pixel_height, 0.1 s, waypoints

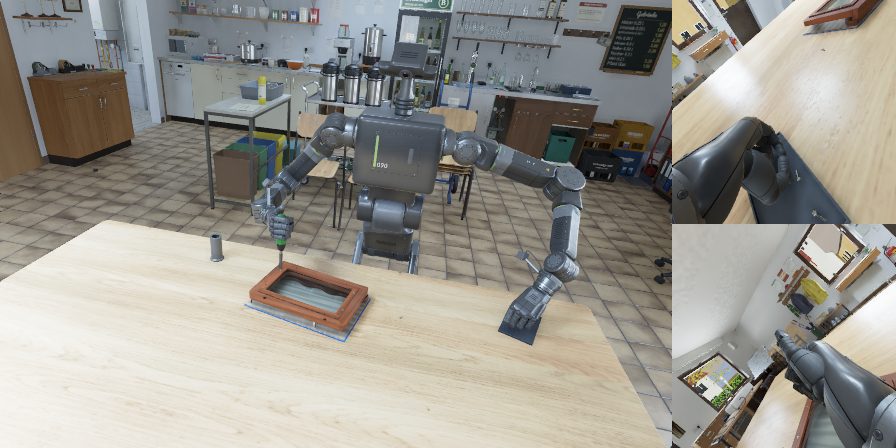R -65 547 1068, 92 -7 -37, -38 -18 -91, 0, tips 65 95 79, 22 43 72, 5 38 68, -11 35 67, -27 37 70. L 578 774 940, -11 98 13, 76 0 66, 0, tips 18 -41 103, 19 -54 105, 6 -43 70, -10 -40 63, -21 -39 56. Base. Camera 779, 3 45 89, 100 -7 0

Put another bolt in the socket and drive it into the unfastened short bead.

R300224226500500498500t499501500i500501497m499502496r500502496l500501498 L509324000500501500500t500497500i500503500m500500496r500500496l500499497 B500501500
